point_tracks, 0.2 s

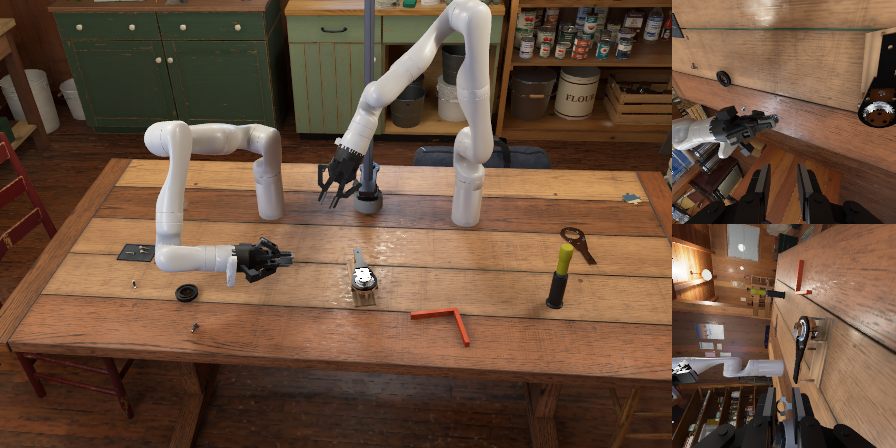R -145 97 1773, 96 2 29, -17 86 49, 15. L -19 -70 1746, -43 89 13, 90 41 15, 25. Camera 2060, -4 -80 -60
0: (239.4, 257.7, 1.738)
1: (283.5, 252.8, 1.764)
2: (281.9, 263.2, 1.781)
10: (347.0, 157.4, 1.731)
11: (335.5, 200.7, 1.749)
12: (320.5, 193.8, 1.743)

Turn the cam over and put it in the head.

0: (246.2, 254.6, 1.743)
1: (289.8, 247.2, 1.762)
2: (289.4, 253.3, 1.779)
10: (346.2, 160.0, 1.732)
11: (334.5, 203.3, 1.750)
12: (319.5, 196.3, 1.743)
